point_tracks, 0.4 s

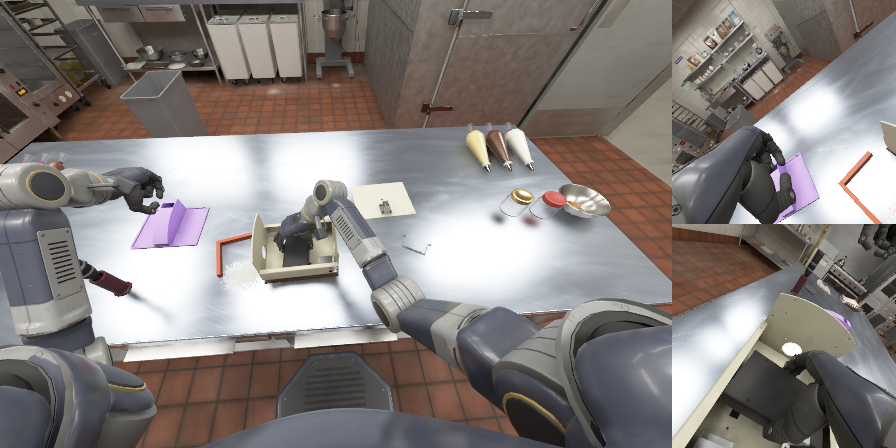R -125 73 713, 1 65 76, -100 5 -3, 70, tips 15 4 125, 23 89 126, 6 89 125, -10 43 56, -22 41 51. L -430 -52 546, -1 48 88, 7 88 -47, 3, tips 18 -34 106, 18 -60 108, 6 -44 74, -10 -40 66, -21 -39 60. Base. Camera 672, 0 -59 -80
0: (289.7, 221.0, 0.622)
1: (309.9, 245.1, 0.714)
2: (281.6, 246.5, 0.711)
3: (0.015, 0.004, 0.125)
4: (0.023, 0.089, 0.126)
5: (0.006, 0.089, 0.125)
6: (-0.010, 0.043, 0.056)
7: (-0.022, 0.041, 0.051)
10: (117.2, 167.7, 0.441)
11: (157.2, 205.9, 0.541)
12: (160.1, 197.9, 0.552)
13: (0.018, -0.034, 0.106)
14: (0.018, -0.060, 0.108)
15: (0.006, -0.044, 0.074)
16: (-0.010, -0.040, 0.066)
17: (-0.021, -0.039, 0.060)
base: (0.000, 0.000, 0.000)

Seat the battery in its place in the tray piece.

0: (291.2, 220.4, 0.619)
1: (309.1, 244.2, 0.713)
2: (285.3, 246.4, 0.708)
3: (0.017, 0.040, 0.120)
4: (0.022, 0.071, 0.125)
5: (0.006, 0.070, 0.122)
10: (117.0, 167.8, 0.441)
11: (157.2, 205.9, 0.541)
12: (160.0, 198.0, 0.552)
14: (0.018, -0.059, 0.108)
15: (0.006, -0.044, 0.073)
16: (-0.010, -0.041, 0.065)
17: (-0.021, -0.039, 0.059)
